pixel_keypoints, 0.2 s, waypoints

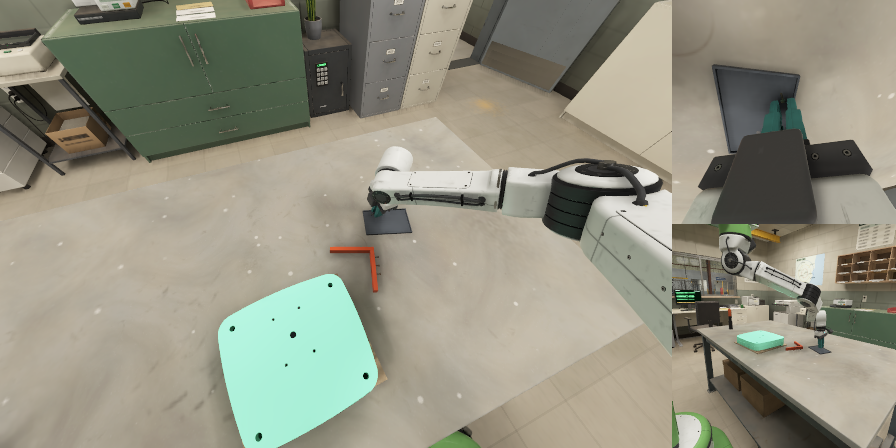R 138 -43 764, -2 44 90, -39 -83 39, 11. Base. Head -20 56. Camera 1387, 0 -56 -83

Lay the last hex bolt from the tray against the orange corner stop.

R548449500541483503539476497 B500500500
